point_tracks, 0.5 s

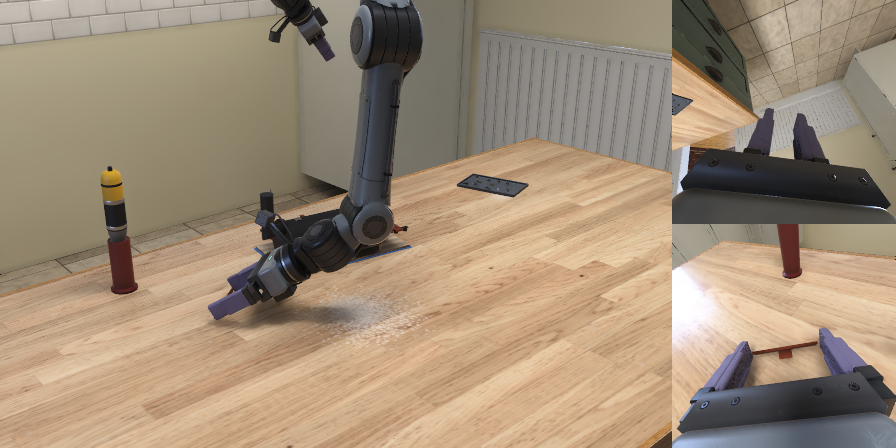R -186 123 1353, -84 42 34, 18 -37 91, 94. L -25 -450 2044, 46 53 71, -28 -67 69, 30. Base. Camera 647, -1 -93 -38
0: (283.7, 266.4, 1.311)
1: (216.2, 310.4, 1.301)
2: (236.7, 280.1, 1.404)
10: (302.8, 16.9, 1.958)
11: (322.8, 45.1, 2.061)
12: (328.1, 55.0, 2.027)
base: (0.000, 0.000, 0.000)

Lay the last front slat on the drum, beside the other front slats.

0: (282.4, 268.3, 1.313)
1: (215.0, 312.3, 1.302)
2: (235.5, 281.9, 1.406)
10: (302.8, 16.9, 1.958)
11: (322.8, 45.2, 2.061)
12: (328.1, 55.1, 2.026)
